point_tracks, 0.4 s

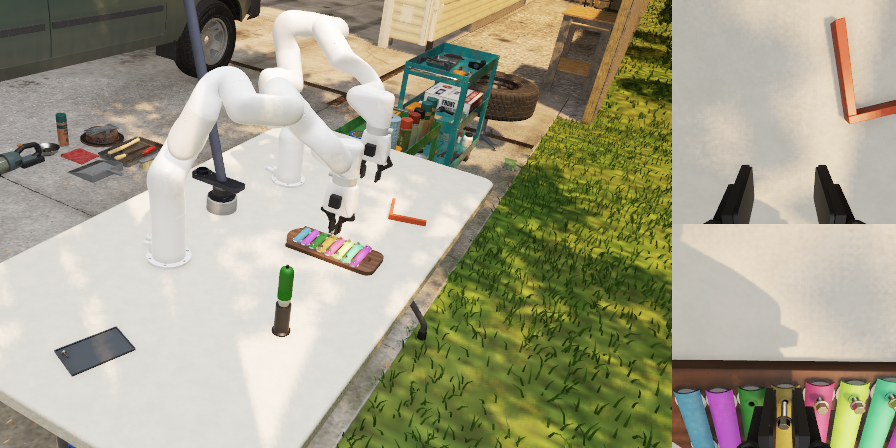R -2 6 1914, -18 88 44, 89 34 -30, 11. L 117 -173 2073, -12 86 49, 90 31 -31, 45. Camera 1010, 12 -86 -49
0: (341.4, 190.2, 1.862)
1: (329.9, 223.1, 1.919)
2: (338.7, 226.5, 1.910)
10: (375.0, 139.3, 2.014)
11: (378.3, 174.8, 2.063)
12: (360.8, 169.4, 2.083)

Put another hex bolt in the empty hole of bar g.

0: (341.2, 190.9, 1.863)
1: (330.4, 224.1, 1.920)
2: (338.1, 227.0, 1.911)
